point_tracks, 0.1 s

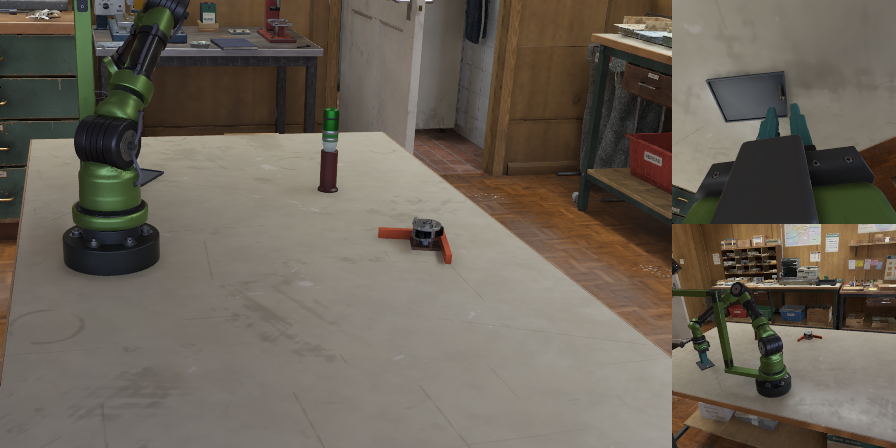R -483 -137 2025, -5 94 33, -18 32 -93, 20. Camera 633, 5 -94 -34
0: (119.6, 110.1, 1.985)
1: (124.7, 160.1, 2.044)
2: (117.6, 164.6, 2.007)

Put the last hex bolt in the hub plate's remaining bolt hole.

0: (119.7, 112.2, 1.987)
1: (124.8, 162.2, 2.046)
2: (117.7, 166.7, 2.009)
